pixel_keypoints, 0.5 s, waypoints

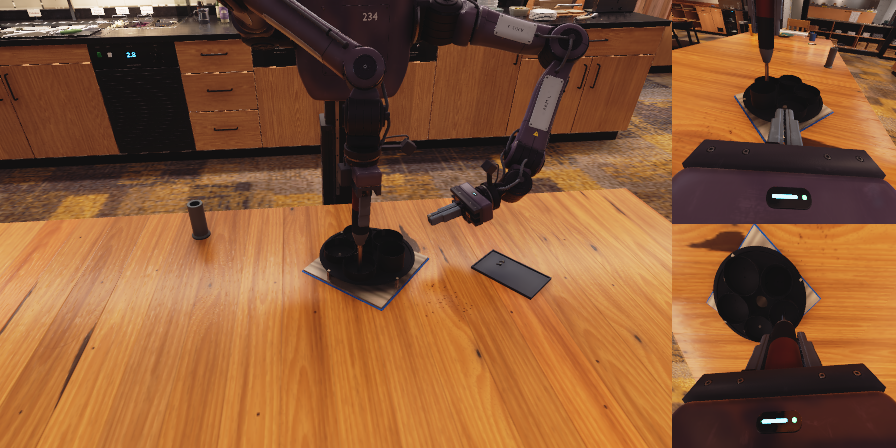R 51 -20 895, 1 83 56, 20 54 -82, 37. L 229 -12 1025, -93 37 -7, -27 -53 80, 2. Base. Camera 1420, -1 -83 -55

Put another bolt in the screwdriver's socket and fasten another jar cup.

R525407502521478498526496507 L642462500595488497597493503 B500500500
